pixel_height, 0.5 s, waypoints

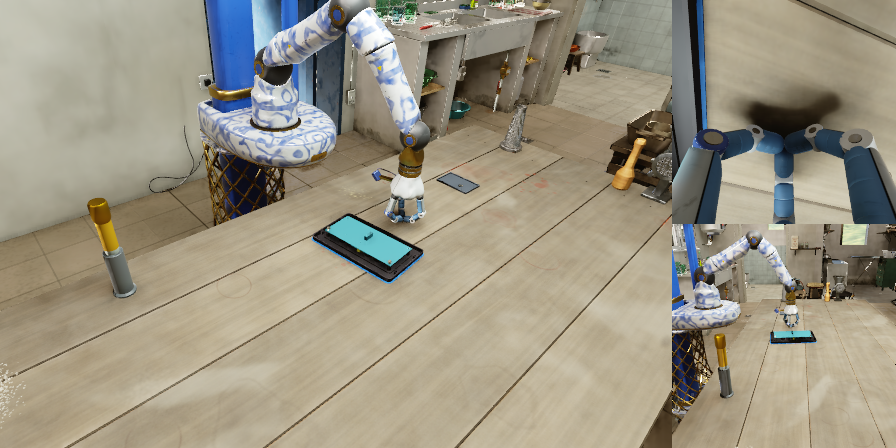R 211 672 1001, 0 100 0, 86 -1 51, 2, tips 0 -9 132, 8 5 131, -8 4 131. Base. Camera 679, 2 57 82, 100 -4 0

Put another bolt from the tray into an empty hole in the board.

R402217015500500500499t500500500i500500500m501499500
